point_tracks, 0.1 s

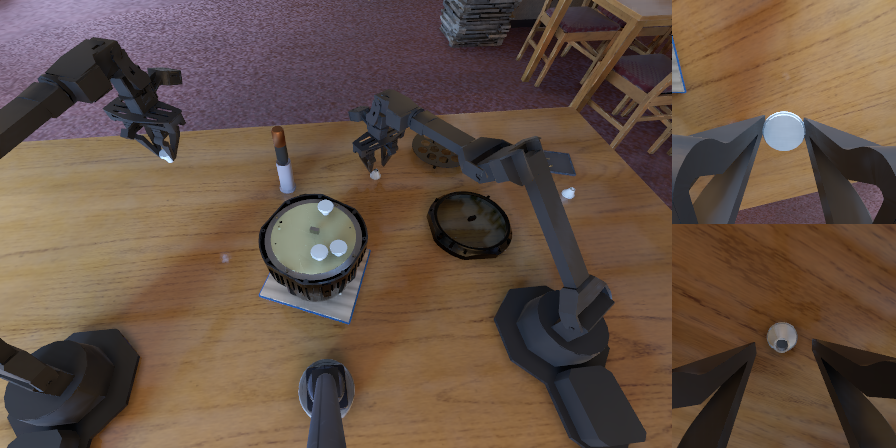R 115 -167 883, 0 59 81, -81 48 -34, 46. L -359 -151 654, 2 58 81, -95 -24 20, 31. Head -6 54. Camera 659, 0 -59 -81
0: (380.0, 129.5, 0.785)
1: (384.0, 159.8, 0.894)
2: (366.3, 169.2, 0.871)
10: (134.3, 100.3, 0.556)
11: (155.5, 149.2, 0.659)
12: (175.7, 154.0, 0.649)
head: (-0.104, 0.942)

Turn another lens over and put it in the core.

0: (380.0, 129.9, 0.786)
1: (383.9, 160.1, 0.895)
2: (366.3, 169.5, 0.872)
10: (159.4, 97.0, 0.554)
11: (177.8, 146.3, 0.658)
12: (196.2, 152.2, 0.645)
